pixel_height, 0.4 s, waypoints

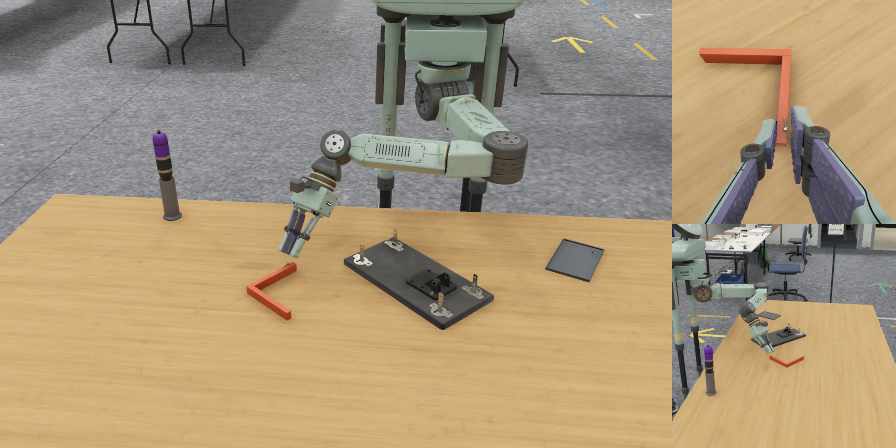R -103 732 1174, -41 76 -50, -74 4 67, 13. Base. Camera 788, 0 50 87, 100 1 0

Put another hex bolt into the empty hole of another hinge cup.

R296246053459497539500 B500500500
